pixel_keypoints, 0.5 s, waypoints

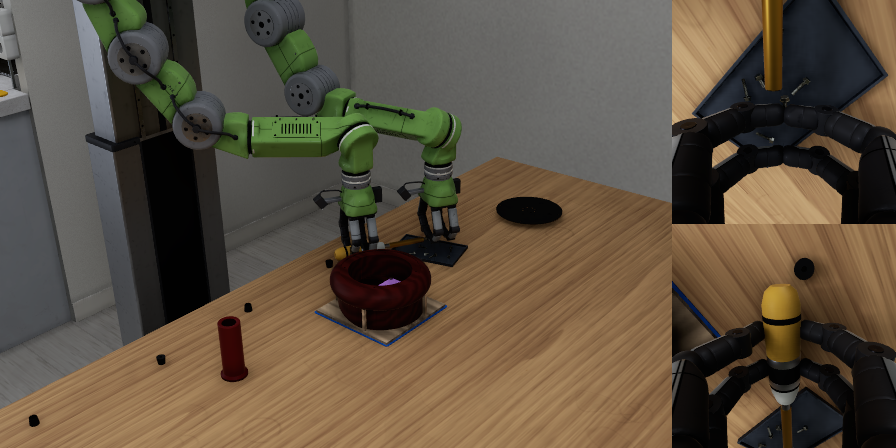R 49 53 1830, 5 90 43, -28 -40 87, 22, tips 18 -20 145, 18 18 145, -18 19 145, -18 -19 145. L 222 32 1886, 4 90 43, -28 -41 87, 0, tips 18 6 130, 18 -6 130, -18 -6 130, -18 6 130. Base. Camera 883, -4 -90 -43

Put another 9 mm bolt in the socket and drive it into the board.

R520459500524539503520531496t500527488i501460476m501459475r501541475 L600446498t500495498i500514488m500512493r500488493 B500500500
